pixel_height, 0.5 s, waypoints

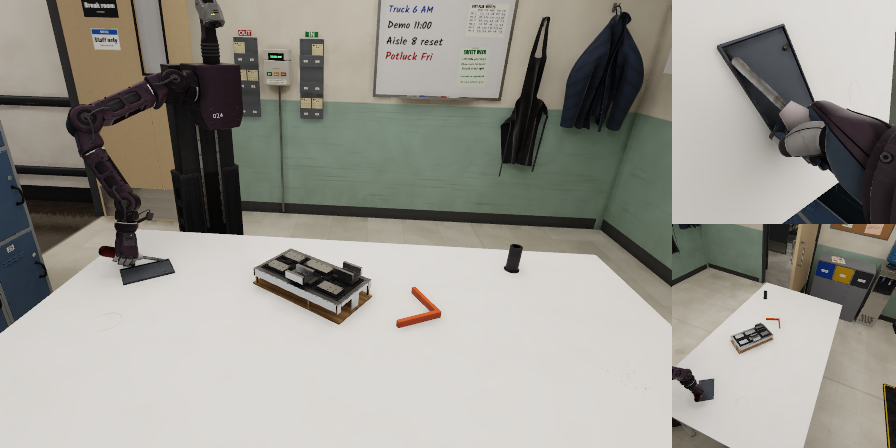R -652 655 1121, -49 86 13, 53 42 -74, 0, tips 30 53 87, 16 29 60, 5 28 60, -7 24 57, -18 24 54. Base. Camera 671, 1 41 91, 100 -2 0

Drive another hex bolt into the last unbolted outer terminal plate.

R124263016507503504500t499502499i501509484m500511490r499511489l499511485 B500500500
